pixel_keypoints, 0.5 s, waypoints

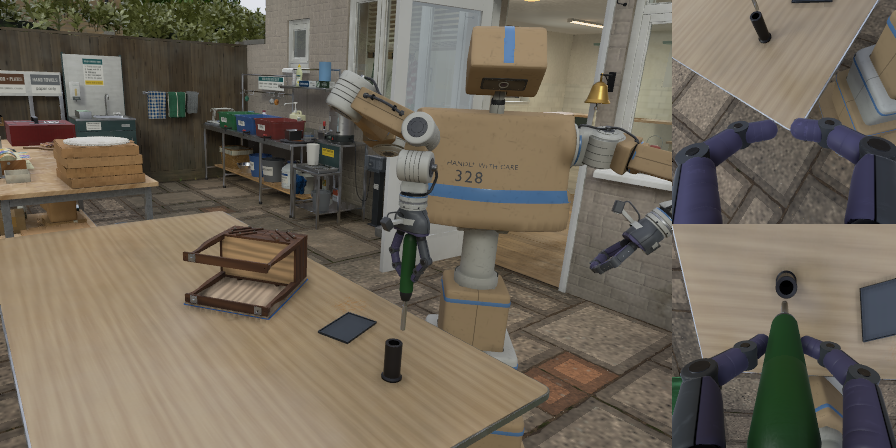R 157 107 1109, -3 96 27, -60 -23 76, 23, tips 0 -20 145, 0 20 146. L 542 99 1078, -73 62 29, 31 -7 95, 10, tips 0 14 130, 0 -13 130. Base. Camera 654, 4 -96 -28

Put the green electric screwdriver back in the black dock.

R564524500566605506557598496t500527487i500462479 L803516500751567503754570497t500500500i500500500
